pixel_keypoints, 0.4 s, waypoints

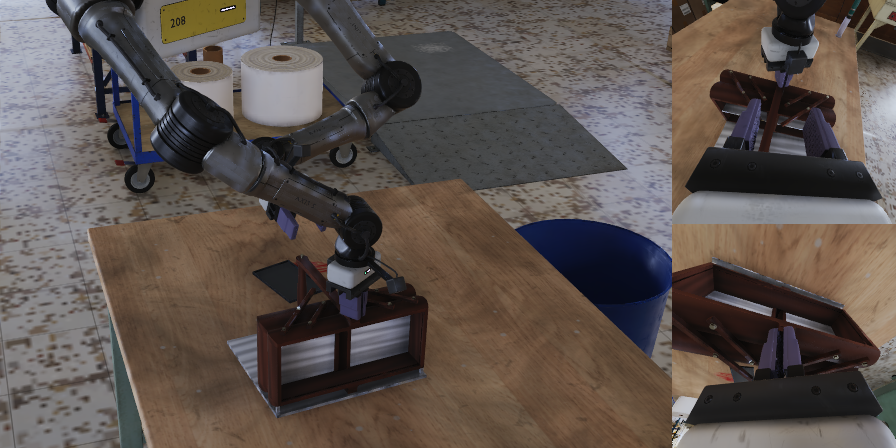R 30 150 1853, -2 88 47, -58 37 -73, 5. L -53 1 1932, 48 70 -53, -85 23 -47, 54. Base. Camera 1174, 2 -89 -46

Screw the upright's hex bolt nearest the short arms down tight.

R518537500522625495511624505 L441434500 B500500500
